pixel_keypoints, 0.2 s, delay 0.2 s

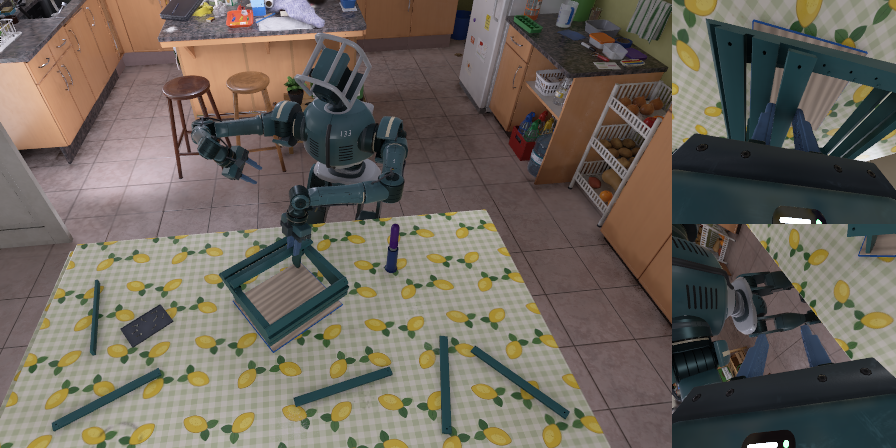R -291 -179 1582, 59 33 74, -29 94 -19, 46. L -145 84 1480, -15 80 58, 63 53 -57, 25. Base. Camera 1283, -2 -72 -70

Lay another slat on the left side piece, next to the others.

L461498505459542510456537500
